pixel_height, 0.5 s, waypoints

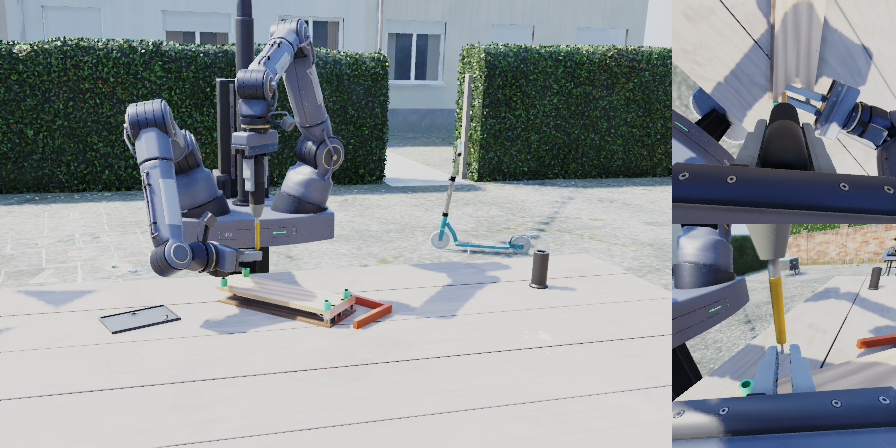R -184 431 1474, 69 16 70, 71 0 -70, 12. L -178 264 1483, 0 100 1, -52 1 -85, 36. Base. Camera 538, 0 23 97, 100 -2 0

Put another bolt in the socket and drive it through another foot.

R245254111500500501499 L256183274500500500484 B500500500
